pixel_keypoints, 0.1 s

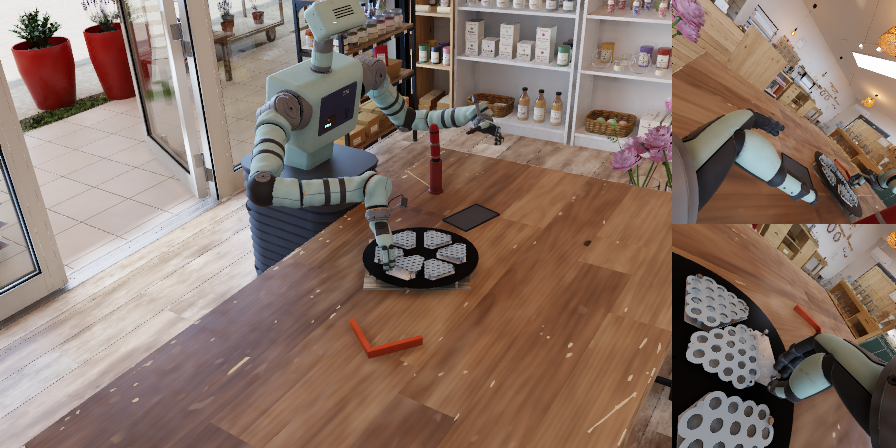R 134 104 1791, 8 88 48, 7 47 -88, 14, tips 12 26 104, 20 53 105, 5 53 105. L 474 -282 2221, -59 45 -67, -81 -32 50, 81, tips 13 10 103, 18 -88 105, 4 -90 106. Base. Camera 1007, -7 -87 -48

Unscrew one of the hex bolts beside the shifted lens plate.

R548498500549552502551564498t500500500i500501500m500500500 L661349500631362500659374500t500499500i500499500m500500500 B500500500
